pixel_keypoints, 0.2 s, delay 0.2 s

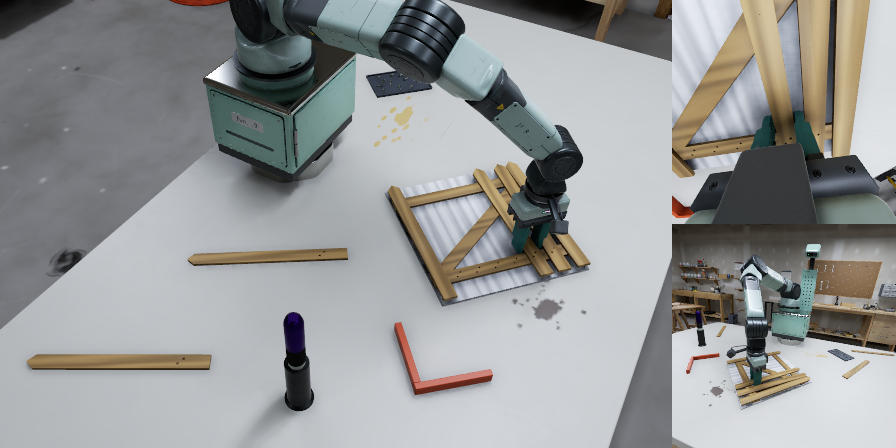R 372 35 1262, 0 69 72, 96 -21 20, 30. Camera 958, 0 -69 -72

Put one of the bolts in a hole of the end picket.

R703455496677526496700518496
